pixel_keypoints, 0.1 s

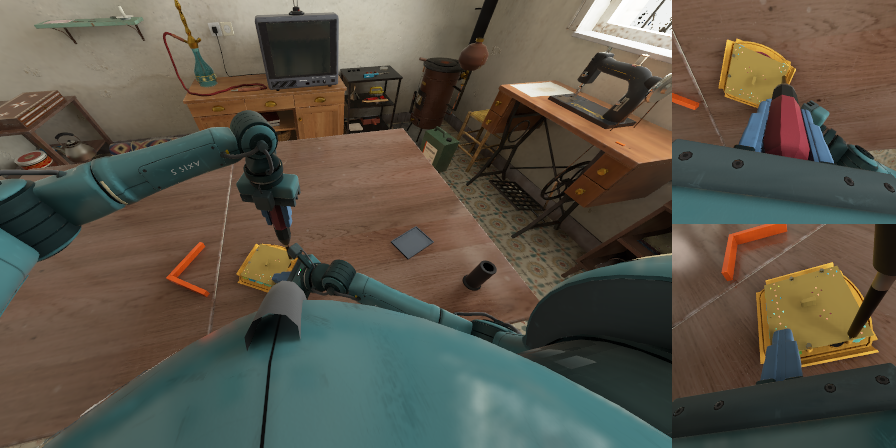R -158 147 607, -79 15 60, 32 -73 60, 0. L -133 -9 523, 0 65 76, 99 11 -10, 33. Base. Camera 597, 0 -63 -77

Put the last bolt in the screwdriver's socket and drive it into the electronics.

R473580507440585507444575507 L431431501447493504439492498 B500500500
